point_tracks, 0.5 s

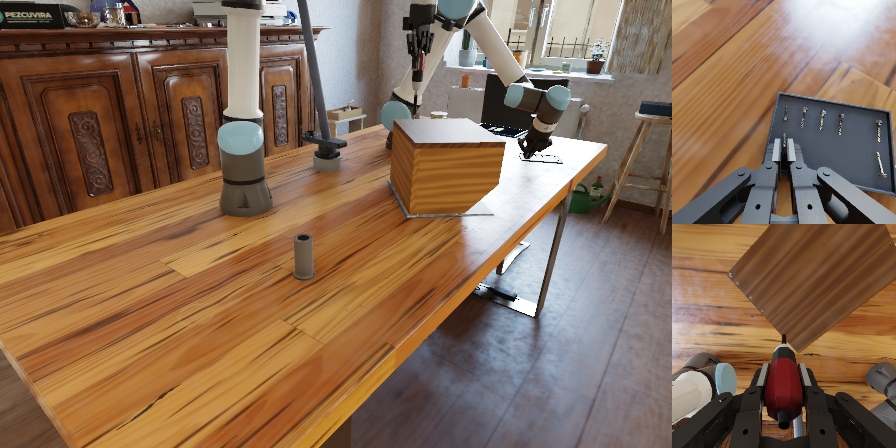R 245 -482 1276, -1 90 43, -60 34 -73, 31. L 737 -271 1648, 3 52 85, 100 3 -5, 6. Camera 489, 1 -90 -43
0: (421.5, 15.2, 1.224)
1: (421.6, 59.7, 1.294)
2: (413.7, 60.8, 1.258)
10: (539.6, 129.9, 1.546)
11: (531.3, 152.1, 1.647)
12: (524.4, 151.9, 1.649)

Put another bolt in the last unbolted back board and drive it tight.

0: (421.1, 19.5, 1.229)
1: (420.5, 63.7, 1.295)
2: (414.3, 64.7, 1.266)
10: (539.5, 129.9, 1.546)
11: (530.5, 152.1, 1.648)
12: (525.1, 152.0, 1.649)
